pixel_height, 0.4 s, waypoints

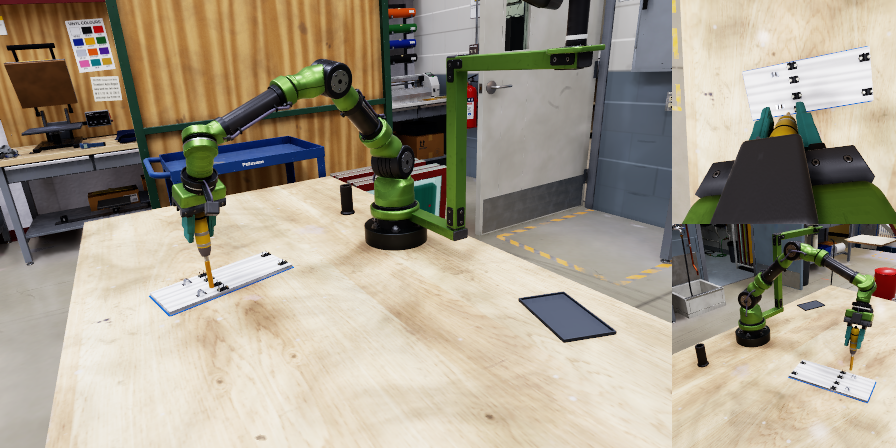R -320 319 920, -27 90 33, 77 0 64, 34. Camera 473, -3 33 94, 100 8 0

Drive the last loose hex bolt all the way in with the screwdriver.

R199231153500500500466
